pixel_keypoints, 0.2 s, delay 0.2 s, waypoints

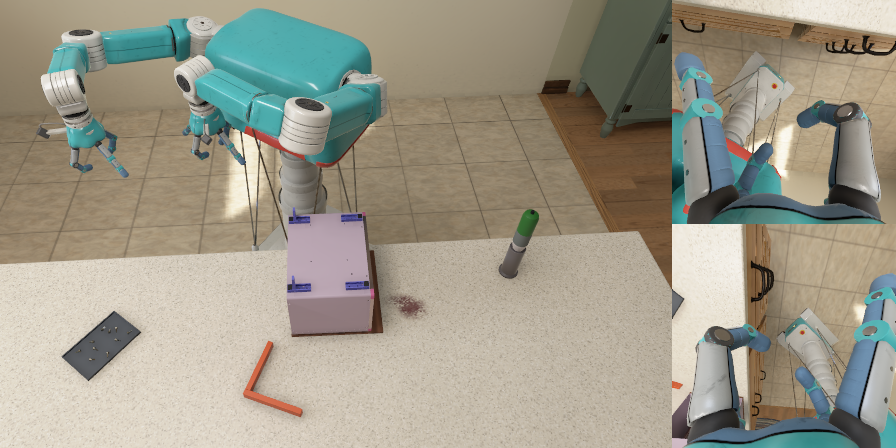R -574 -149 1261, 1 65 76, 56 -63 54, 40, tips 0 -27 111, 96 0 109, 0 27 111, -96 0 109. L -302 -183 1288, 1 65 76, -57 63 -53, 39, tips 0 27 111, 94 0 111, 0 -26 111, -96 0 109. Base. Camera 1088, -1 -65 -76

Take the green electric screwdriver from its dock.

R255360483266430485281410484t500500501i500500500m500500500r500500500 L379334495379405492397381497t500500501i502500498m500500500r500500500 B516498520
